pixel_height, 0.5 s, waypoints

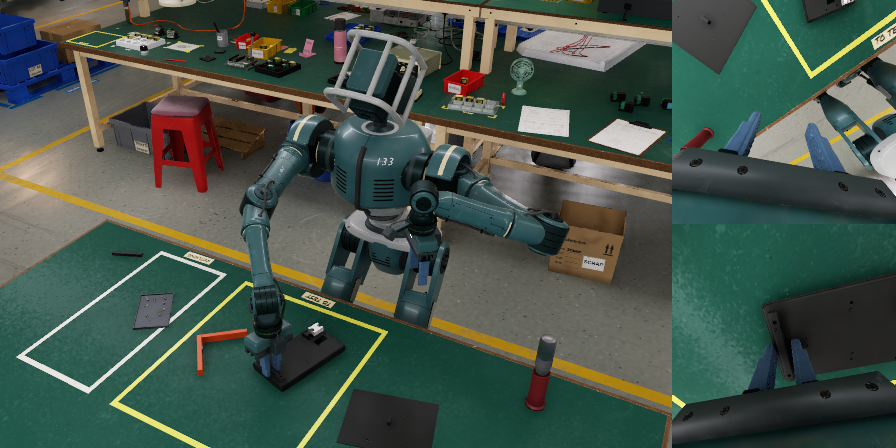R -168 1166 1195, 0 100 -1, 73 1 69, 21. L 191 956 1302, 0 100 0, -19 0 98, 60. Base. Camera 1202, 0 53 85, 100 1 0

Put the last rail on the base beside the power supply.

R270365041500500500502 L417271247 B500500500
